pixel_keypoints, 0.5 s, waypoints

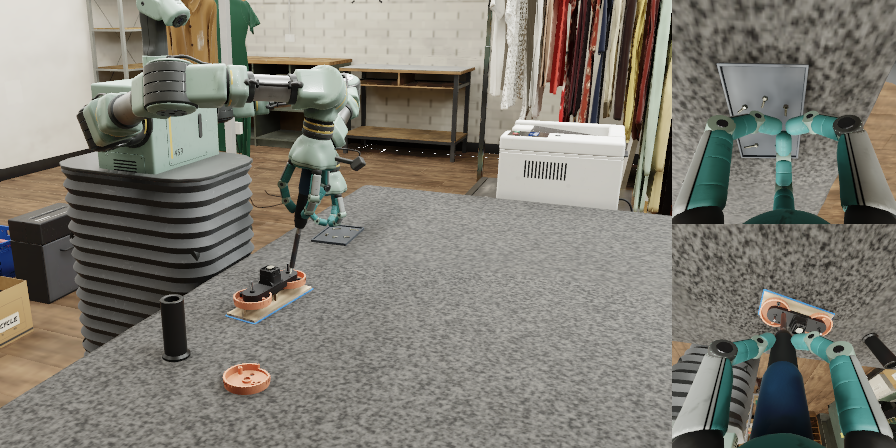R -64 -30 1327, -18 93 33, -66 13 -74, 22, tips 0 -19 146, 15 9 146, -18 10 146. L -19 3 1767, 0 95 30, -98 5 -17, 6, tips 0 11 132, 10 -6 133, -9 -6 132. Base. Camera 555, 0 -96 -30

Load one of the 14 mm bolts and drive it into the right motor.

R476393503470478499461481507t500523487i472483480m531479475 L492435500486501500498500500t500500500i500500500m500501500 B500500500
